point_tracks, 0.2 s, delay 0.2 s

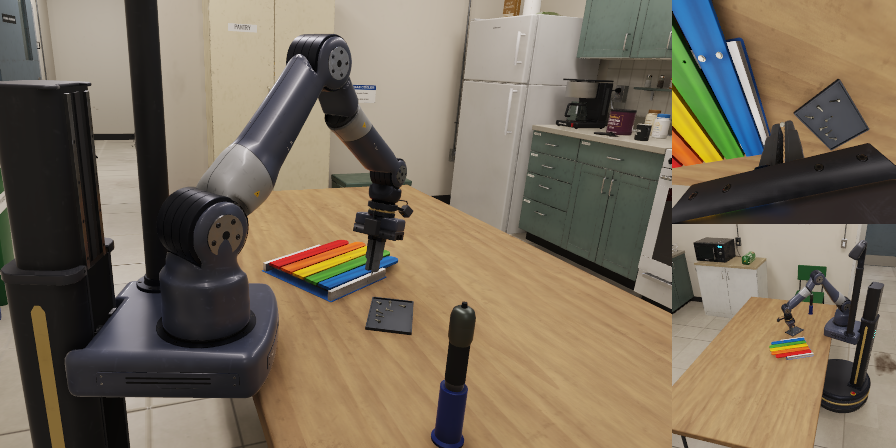R 86 99 1186, -16 98 12, 82 20 -53, 6. Base. Camera 522, 4 -95 -30
0: (380.0, 215.0, 1.172)
1: (366.8, 263.7, 1.193)
2: (376.3, 266.3, 1.179)
base: (0.000, 0.000, 0.000)

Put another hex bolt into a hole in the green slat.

0: (356.1, 203.4, 1.222)
1: (360.8, 245.5, 1.279)
2: (365.0, 248.1, 1.263)
